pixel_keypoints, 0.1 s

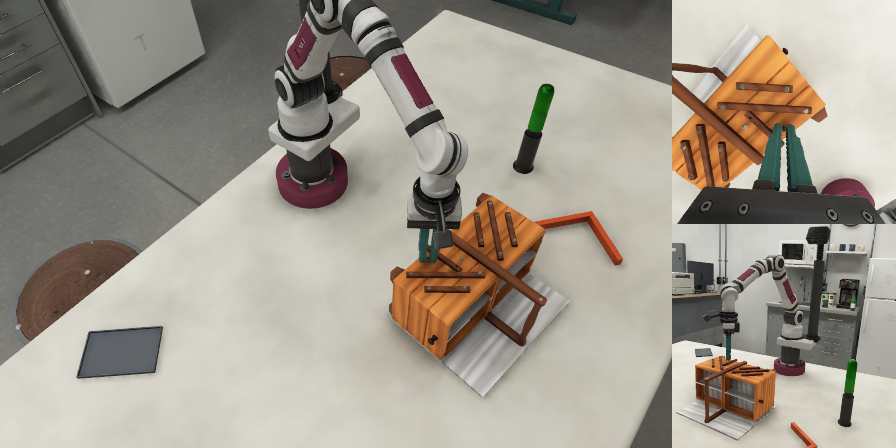R 160 55 907, 6 62 78, -100 -2 10, 6. Camera 921, -6 -63 -78

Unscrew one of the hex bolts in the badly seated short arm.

R596479500600547499581545500
